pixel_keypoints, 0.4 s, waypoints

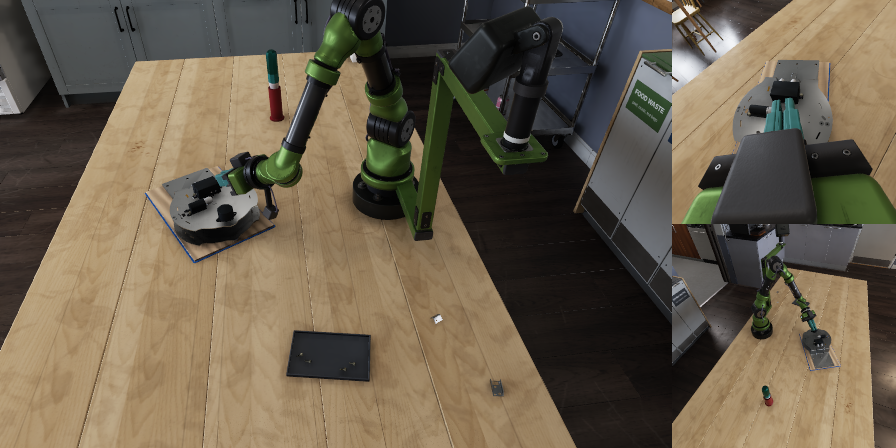R -253 -104 1089, -70 1 71, 60 -53 60, 6. Camera 765, 0 -76 -65

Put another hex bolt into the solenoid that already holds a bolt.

R402396487372431488378424486
